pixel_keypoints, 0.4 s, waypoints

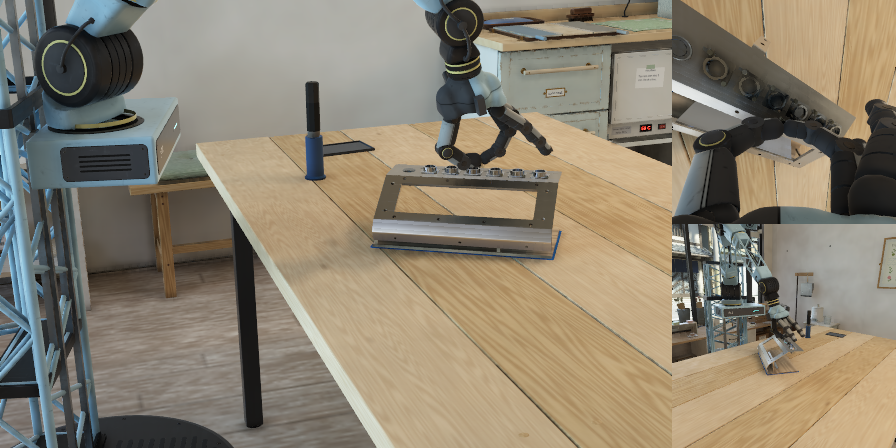R 261 -111 1771, 24 83 50, 94 -32 8, 0, tips 0 -12 158, 30 110 168, 0 9 160, -30 110 168. Camera 579, -3 -95 -31

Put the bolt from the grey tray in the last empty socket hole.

R632320502639412502649407502t500501499i500501500m500499499r500500500
